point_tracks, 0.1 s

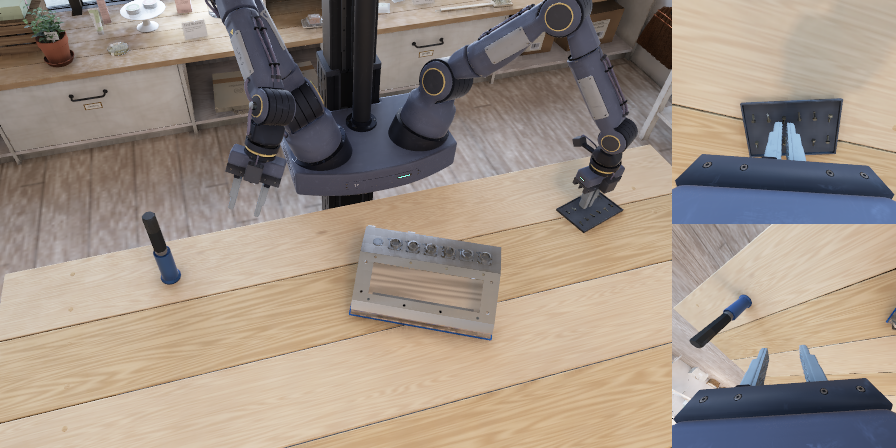R -190 -37 1180, -31 84 45, 95 29 12, 44. L 655 -57 1471, 1 66 75, 91 -31 26, 6. Base. Camera 1092, -1 -67 -75
0: (258.5, 154.1, 1.125)
1: (229.6, 200.7, 1.176)
2: (259.1, 209.5, 1.183)
10: (601.2, 167.5, 1.381)
11: (589.3, 199.8, 1.474)
12: (581.5, 202.8, 1.467)
base: (0.000, 0.000, 0.000)

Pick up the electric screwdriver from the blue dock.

0: (230.7, 152.7, 1.112)
1: (205.1, 195.0, 1.180)
2: (229.9, 209.4, 1.167)
10: (601.2, 167.5, 1.381)
11: (589.6, 199.7, 1.474)
12: (581.2, 202.9, 1.467)
